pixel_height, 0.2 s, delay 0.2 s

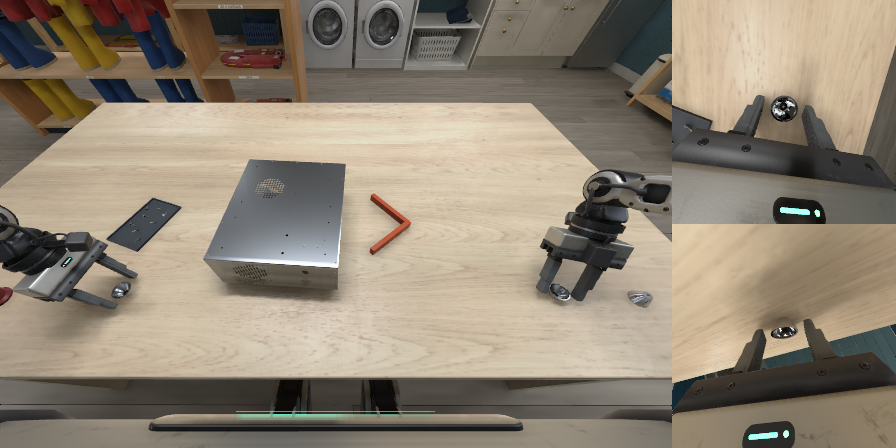R 455 468 191, -14 84 -53, 97 0 -25, 54. L -440 466 193, 31 95 -4, -12 0 -99, 54. Base. Head 0 52. Camera 492, 0 79 61, 100 0 0

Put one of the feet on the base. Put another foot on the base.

R560289024500500500478 L118288026500500500478 B500500500
